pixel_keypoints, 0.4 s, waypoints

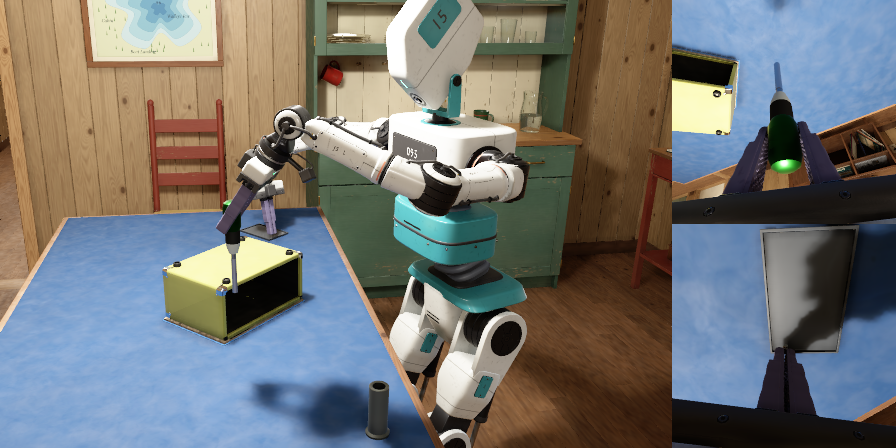R -222 23 2370, 15 98 13, 76 -20 61, 2. L -224 -3 1421, -54 74 39, -23 31 -92, 38. Base. Camera 829, 1 -95 -33

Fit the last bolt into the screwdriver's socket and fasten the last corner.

R429442495432495494439492497 L421429500391498512394493488 B500500500
